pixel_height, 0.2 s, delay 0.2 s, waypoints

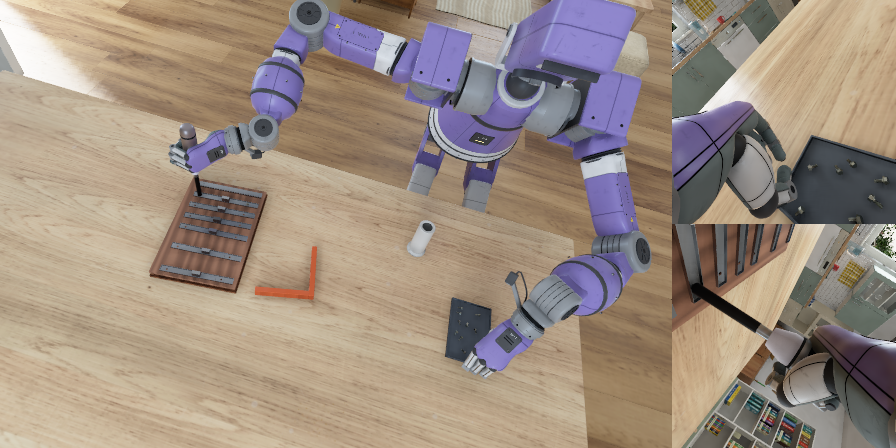R -287 751 718, -92 14 36, -35 9 -93, 0, tips 35 62 103, 20 36 70, 5 35 69, -9 32 64. L 412 880 302, -4 100 -3, 77 5 64, 1, tips 18 -35 106, 18 -59 108, 6 -44 74, -10 -40 66. Base. Camera 902, 11 81 58, 99 -13 0

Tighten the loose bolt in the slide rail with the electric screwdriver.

R168145160500500500500t499502499i502510487m500508488r499509488 L473360022t500500500i500500500m500500500r500499499 B499500500
